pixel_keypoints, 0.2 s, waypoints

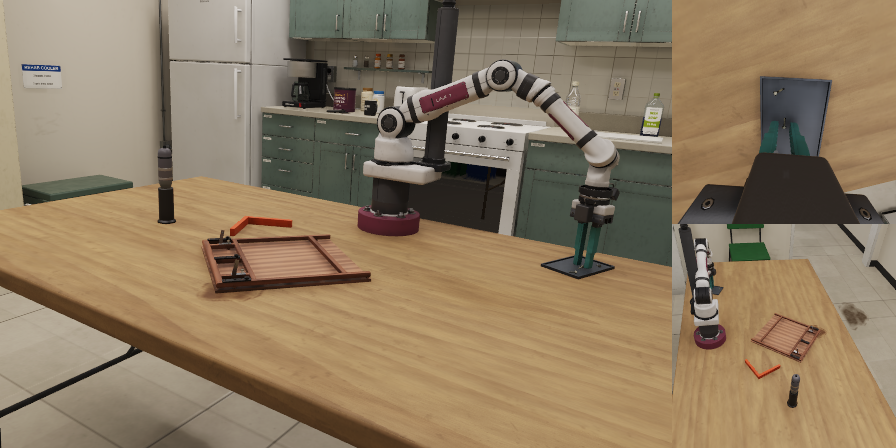R 566 85 1265, -5 97 26, -54 -24 81, 16. Camera 406, 5 -96 -26

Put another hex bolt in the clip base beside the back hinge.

R752482501
